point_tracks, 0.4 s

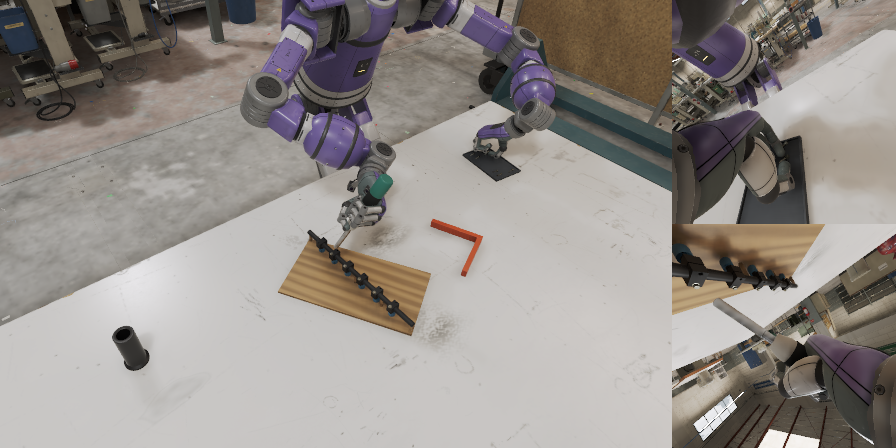R 9 -15 931, -71 23 -66, 56 76 -33, 0, tips 35 64 103, 20 37 69, 5 36 68, -9 34 62. L 461 -210 1433, -3 71 70, 76 47 -44, 1, tips 18 -35 107, 18 -59 108, 7 -43 75, -10 -40 66. Base. Camera 1596, 1 -72 -69
0: (378.7, 203.3, 1.011)
1: (336.8, 211.8, 0.935)
2: (342.4, 219.4, 0.928)
3: (0.035, 0.064, 0.103)
4: (0.020, 0.037, 0.069)
5: (0.005, 0.036, 0.068)
6: (-0.009, 0.034, 0.062)
10: (495.2, 121.0, 1.348)
11: (487.9, 156.1, 1.428)
12: (481.7, 153.3, 1.438)
13: (0.018, -0.035, 0.107)
14: (0.018, -0.059, 0.108)
15: (0.007, -0.043, 0.075)
16: (-0.010, -0.040, 0.066)
base: (0.000, 0.000, 0.000)

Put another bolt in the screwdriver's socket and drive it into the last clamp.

0: (378.8, 202.8, 1.010)
1: (336.8, 211.6, 0.934)
2: (342.4, 219.2, 0.928)
3: (0.034, 0.064, 0.102)
4: (0.021, 0.046, 0.057)
5: (0.006, 0.043, 0.059)
6: (-0.010, 0.044, 0.053)
10: (495.1, 121.3, 1.349)
11: (488.0, 156.4, 1.429)
12: (481.4, 153.5, 1.439)
13: (0.017, -0.034, 0.107)
14: (0.017, -0.060, 0.108)
16: (-0.010, -0.040, 0.065)
